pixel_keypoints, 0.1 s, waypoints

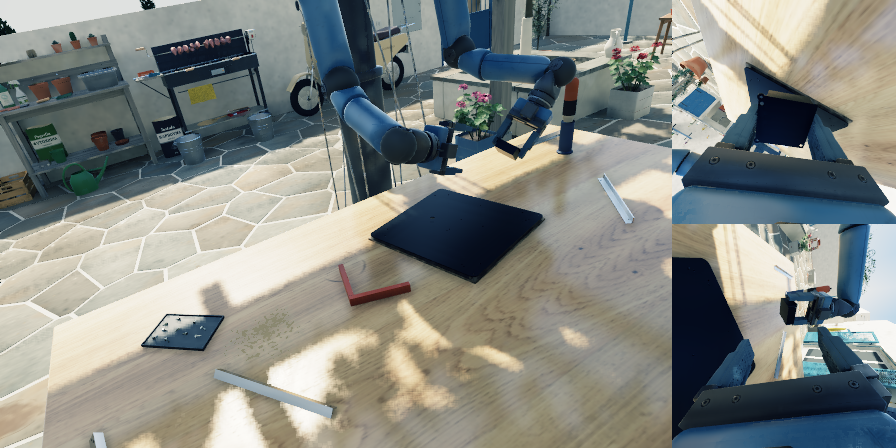R 298 -180 1007, 76 -8 64, 14 -95 -28, 90. L 470 -209 1133, -51 84 20, 71 54 -45, 67. Base. Camera 1342, -16 -86 -49

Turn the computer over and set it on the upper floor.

R582400555617414536620354523 L692329500672388479649368485
